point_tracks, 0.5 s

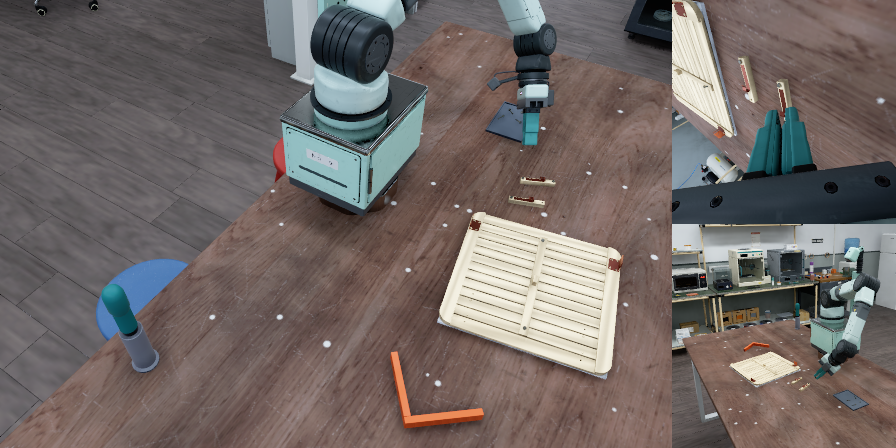R 456 -198 1307, 0 99 15, 11 -15 98, 6. Camera 903, 0 -68 -73
0: (531.5, 86.7, 1.289)
1: (530.2, 139.0, 1.294)
2: (527.5, 139.0, 1.320)

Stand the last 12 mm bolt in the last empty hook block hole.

0: (543.2, 101.7, 1.237)
1: (535.1, 156.0, 1.261)
2: (539.6, 154.8, 1.278)
